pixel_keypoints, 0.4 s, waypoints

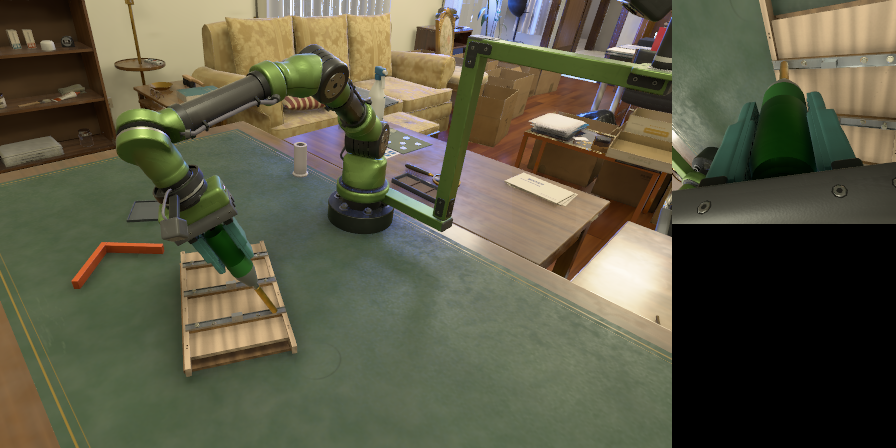R -160 49 660, 36 71 60, -88 48 -4, 38. Camera 1331, 5 -85 -53

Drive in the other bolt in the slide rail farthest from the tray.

R341449482400527483373549484
